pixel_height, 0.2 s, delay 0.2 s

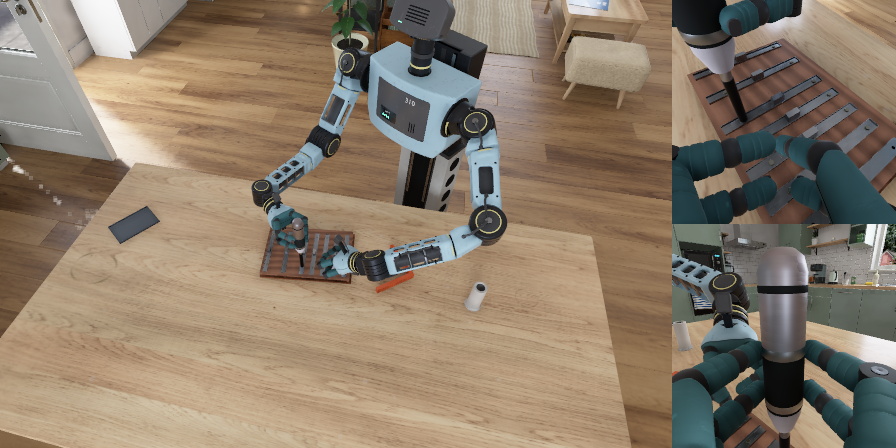R -115 1000 770, 57 1 -82, -82 0 -57, 26, tips 18 -21 130, 19 21 131, -19 21 131, -19 -21 130. L -34 1088 767, -62 58 54, 66 0 75, 0, tips 1 0 132, 19 -13 105, -19 -13 106, -19 13 106. Base. Camera 1166, 0 77 64, 100 1 0

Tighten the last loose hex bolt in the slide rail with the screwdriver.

R298238162500500500485t500520492i498469485m498469485r498532484 L326256078t500500500i500500500m500500500r500500500 B500500500
